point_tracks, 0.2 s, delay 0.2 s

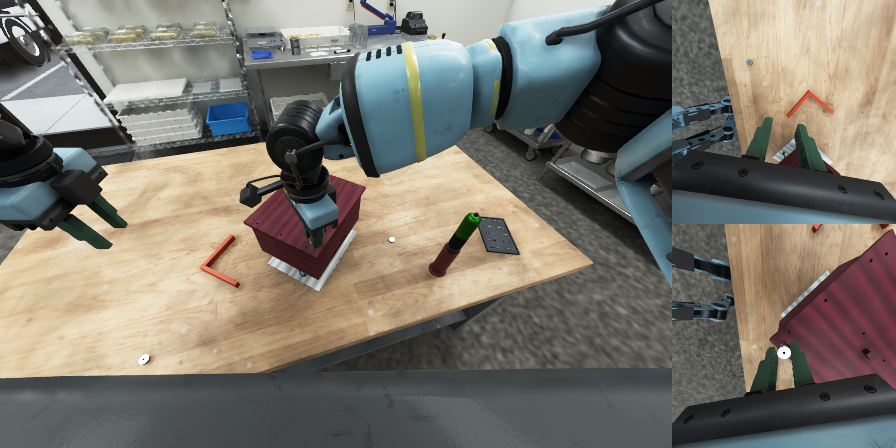R -45 25 443, 0 64 77, -51 -66 55, 19. L -374 13 368, 0 64 77, -1 -77 64, 32. Base. Camera 1353, 0 -64 -77
0: (306.4, 189.7, 0.352)
1: (317.0, 242.6, 0.433)
2: (308.0, 229.0, 0.454)
10: (31.0, 171.1, 0.275)
11: (116.9, 218.7, 0.384)
12: (96.7, 244.0, 0.351)
base: (0.000, 0.000, 0.000)

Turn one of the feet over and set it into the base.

0: (306.2, 193.3, 0.356)
1: (314.5, 241.5, 0.442)
2: (309.9, 234.6, 0.454)
